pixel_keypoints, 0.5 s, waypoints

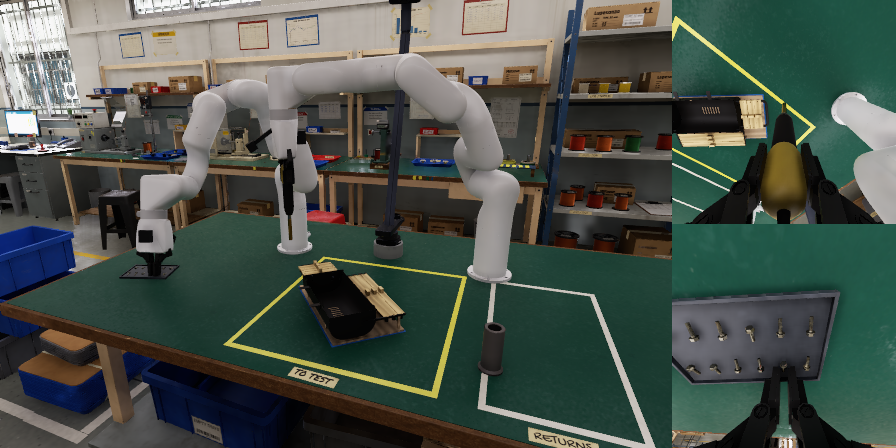R -558 134 1257, -2 100 5, 99 2 -13, 8. L -137 -140 1151, 2 95 31, -30 -29 91, 35. Camera 530, -2 -95 -30

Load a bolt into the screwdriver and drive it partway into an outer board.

R319506500316564500321565501 L448358500450423486451425514
